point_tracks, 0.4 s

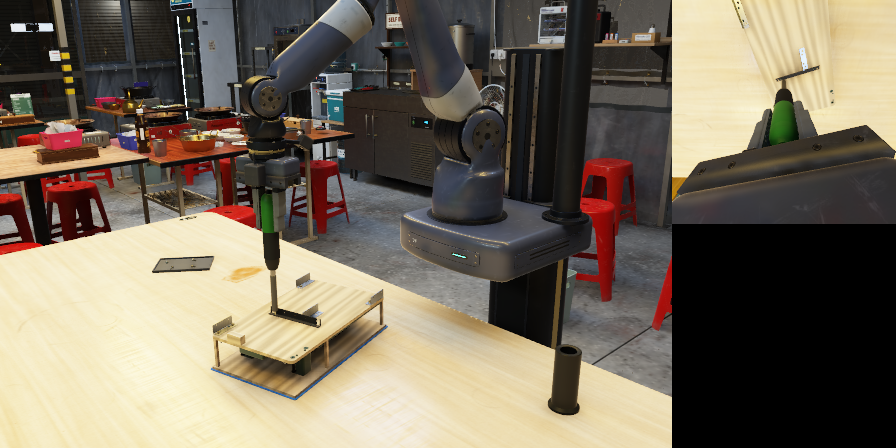R -119 -2 1115, 2 96 28, 84 14 -53, 30. Base. Camera 1332, -3 -96 -29
0: (266.1, 156.2, 1.082)
1: (258.6, 219.9, 1.129)
2: (280.3, 223.8, 1.102)
base: (0.000, 0.000, 0.000)

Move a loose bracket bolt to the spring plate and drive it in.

0: (265.3, 155.4, 1.084)
1: (264.3, 220.3, 1.123)
2: (272.9, 221.8, 1.112)
